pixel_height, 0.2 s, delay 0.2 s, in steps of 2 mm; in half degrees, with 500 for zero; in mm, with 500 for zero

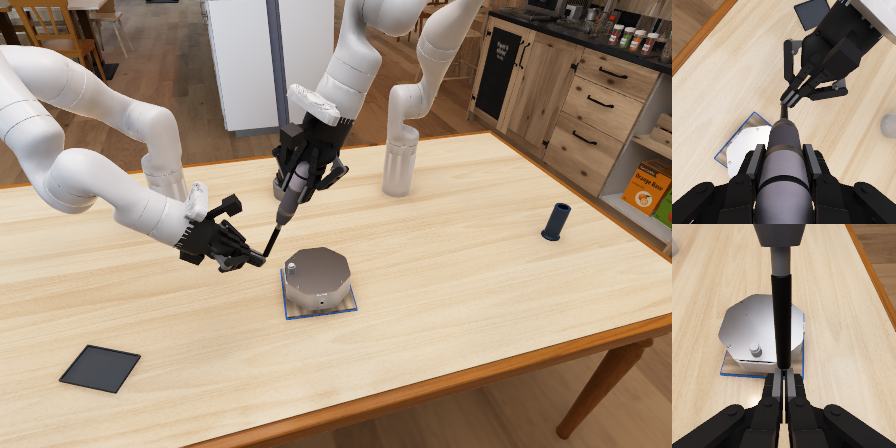R -148 514 562, 73 65 21, 26 2 -97, 1. L -57 367 587, -41 91 -12, -75 -26 61, 32. Camera 1438, 1 61 79, 100 -2 0

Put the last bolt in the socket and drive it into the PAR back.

R251256462500500500499 L298184536479546495490
